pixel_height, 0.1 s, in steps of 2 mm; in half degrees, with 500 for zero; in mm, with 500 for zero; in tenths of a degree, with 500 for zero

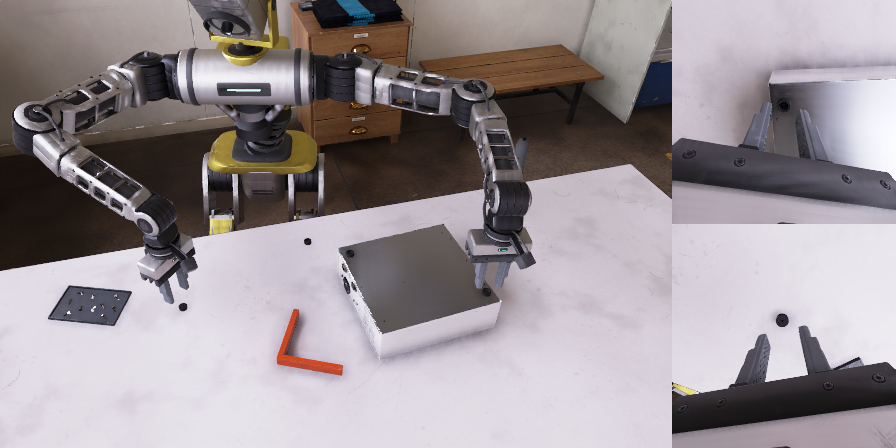R -338 896 831, 0 100 1, -49 1 -87, 36. L 309 831 799, 0 100 -1, -100 0 -6, 30. Base. Camera 1710, 0 65 76, 100 0 0

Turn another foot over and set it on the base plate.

R175290407 L489278441 B500500500
